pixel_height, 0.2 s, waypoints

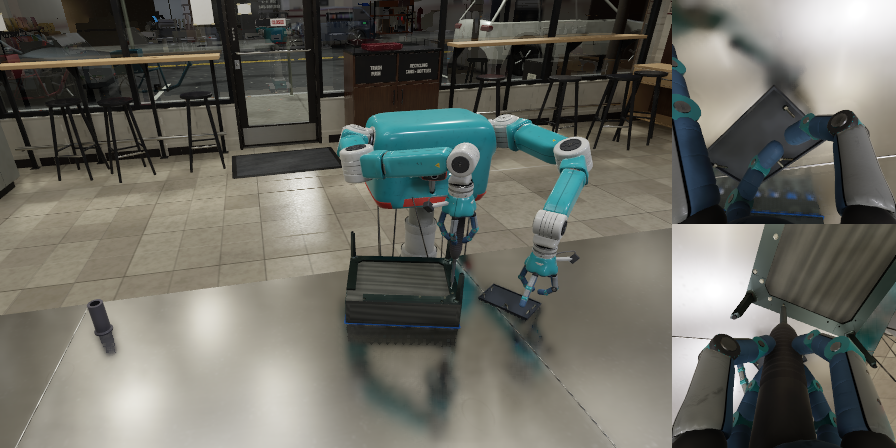R 299 550 1002, 3 100 2, 47 -3 88, 25, tips 0 -19 122, 18 0 122, 0 20 122, -19 0 122. L 544 740 1015, 1 100 0, 73 -1 -69, 7, tips 0 10 111, 96 0 109, 0 -10 111, -96 0 108. Base. Camera 793, -1 45 89, 100 3 0

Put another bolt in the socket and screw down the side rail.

R455237242500500500485t501524485i466505475m503463471r533505476 L535291054500500500499t500500500i500500500m500500500r500500500 B500500500
